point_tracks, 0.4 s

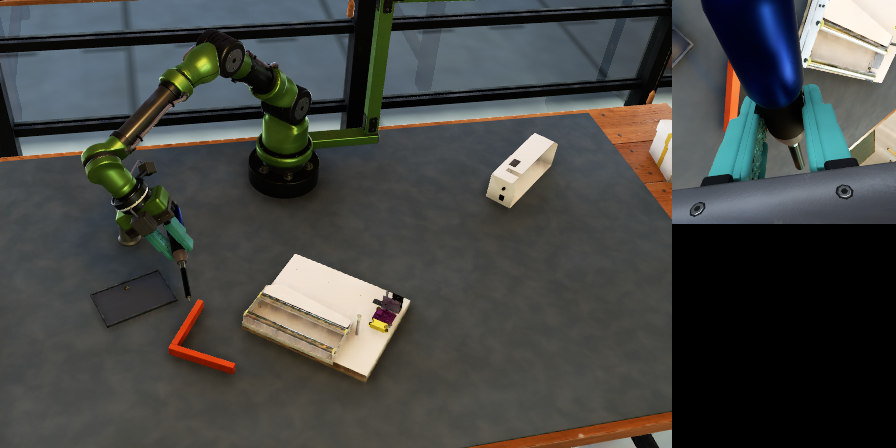R -294 44 1506, 49 67 55, 87 -43 -25, 30. Camera 1243, 7 -73 -68
0: (137.1, 202.0, 1.440)
1: (166.6, 251.8, 1.512)
2: (188.3, 240.7, 1.499)

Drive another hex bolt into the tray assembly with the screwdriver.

0: (150.7, 200.9, 1.438)
1: (190.3, 244.6, 1.509)
2: (203.8, 240.2, 1.484)
